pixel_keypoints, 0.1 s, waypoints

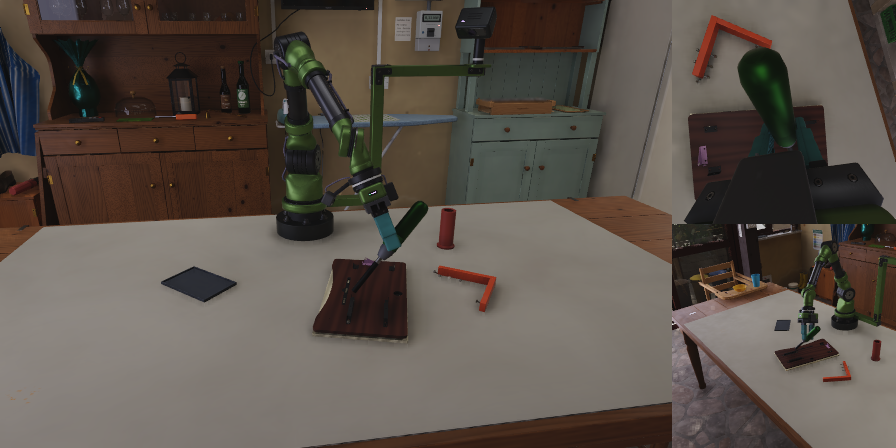R 113 37 920, 38 92 4, -3 6 -100, 33. Camera 507, 0 -93 -36

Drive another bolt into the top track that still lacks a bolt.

R541444501557527482557529517
